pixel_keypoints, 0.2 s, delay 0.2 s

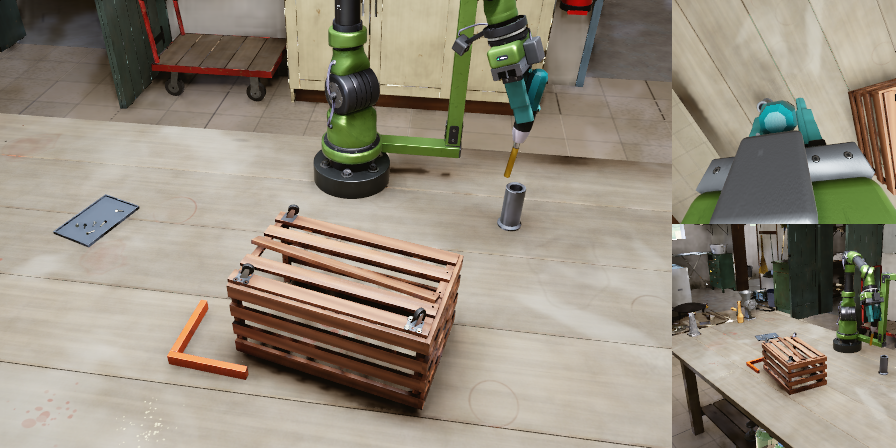R 321 -191 1086, 35 86 36, -48 50 -73, 34. Camera 805, -1 -79 -61

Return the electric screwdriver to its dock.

R668246565693327561690343569
